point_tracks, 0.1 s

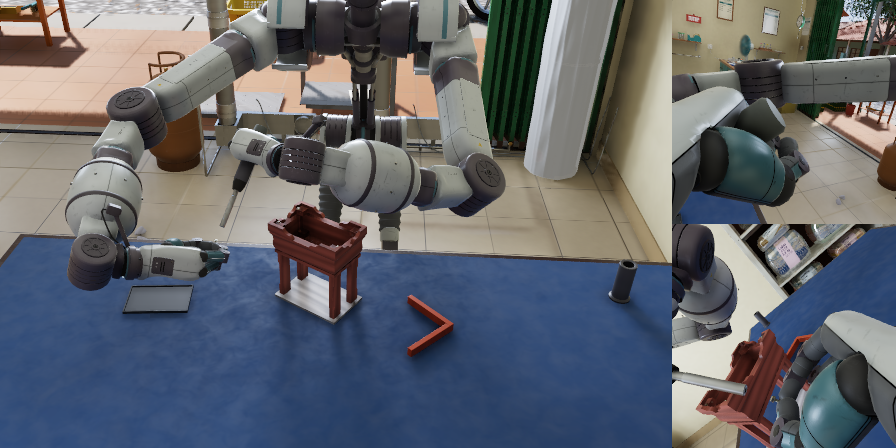R -249 50 1433, 46 -17 87, 86 32 -39, 0, tips 25 51 132, 29 67 134, 9 56 79. L -178 -149 1543, -6 15 99, 93 37 0, 0, tips 47 -80 126, 30 -52 80, 7 -50 80. Base. Camera 1803, 0 -83 -55
0: (176.5, 259.6, 1.328)
1: (210.8, 245.5, 1.437)
2: (218.5, 248.6, 1.429)
3: (0.025, 0.051, 0.132)
4: (0.029, 0.067, 0.134)
5: (0.009, 0.056, 0.079)
10: (252.2, 141.8, 1.424)
11: (259.5, 157.5, 1.543)
12: (251.1, 154.3, 1.543)
13: (0.047, -0.080, 0.126)
14: (0.030, -0.052, 0.080)
15: (0.007, -0.050, 0.080)
base: (0.000, 0.000, 0.000)

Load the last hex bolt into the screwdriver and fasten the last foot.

0: (174.4, 258.2, 1.328)
1: (209.9, 245.3, 1.436)
2: (217.3, 248.9, 1.428)
3: (0.027, 0.057, 0.129)
4: (0.030, 0.059, 0.129)
10: (247.8, 149.2, 1.422)
11: (255.4, 164.8, 1.540)
12: (247.0, 161.5, 1.540)
13: (0.043, -0.088, 0.120)
14: (0.031, -0.057, 0.070)
15: (0.007, -0.052, 0.075)
